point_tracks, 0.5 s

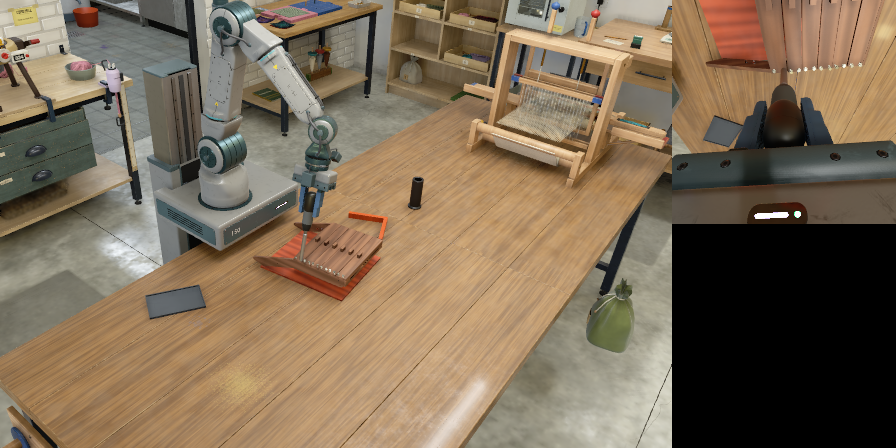R -73 -38 1639, -18 93 33, 86 31 -40, 34. Base. Camera 1863, 4 -83 -55
0: (315.5, 167.2, 1.599)
1: (299.9, 206.3, 1.650)
2: (316.6, 212.2, 1.628)
base: (0.000, 0.000, 0.000)

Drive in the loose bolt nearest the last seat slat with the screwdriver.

0: (321.4, 166.2, 1.630)
1: (304.9, 205.9, 1.666)
2: (318.5, 210.7, 1.648)
